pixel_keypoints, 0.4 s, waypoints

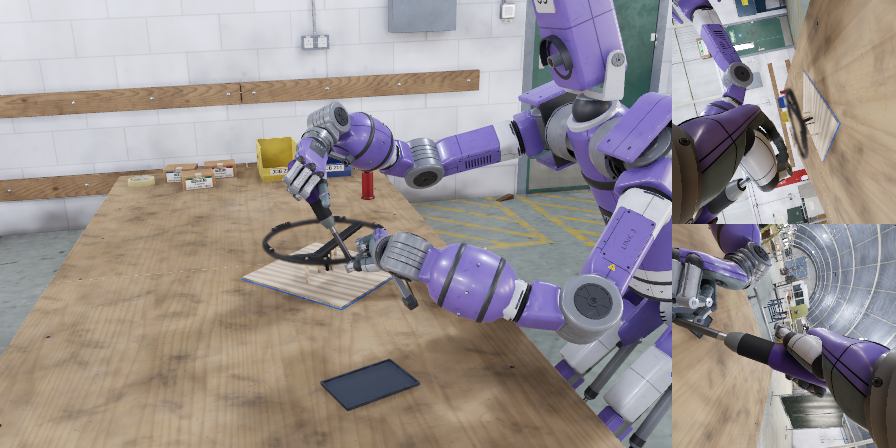R -92 -39 1243, -59 80 -10, 25 6 -97, 0, tips 65 96 78, 21 41 88, 5 34 79, -11 29 67. L 25 77 1291, -77 26 59, -47 39 -79, 0, tips 18 -40 106, 19 -52 108, 7 -45 63, -10 -43 56. Base. Camera 646, -4 -95 -32

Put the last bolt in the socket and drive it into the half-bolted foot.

R488393500449468500451468500t499500501i501500492m500503492r500504494 L565530509511559498514553499t500490495i503513489m500501500r500500500 B500500500
